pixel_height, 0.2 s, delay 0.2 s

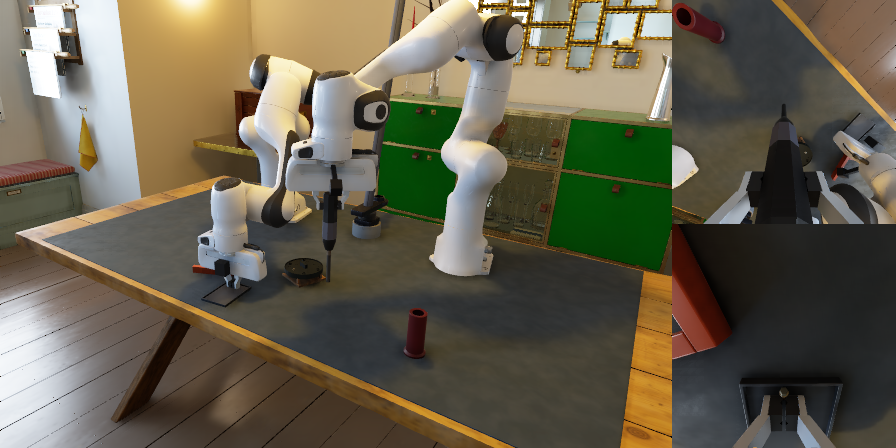R -263 618 1167, 0 100 0, 90 0 -44, 3. L -4 343 1039, -1 100 0, -99 -1 -12, 32. Camera 633, 1 35 94, 100 -3 0

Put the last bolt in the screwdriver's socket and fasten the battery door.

R233281016500500500503 L329202292500500500468
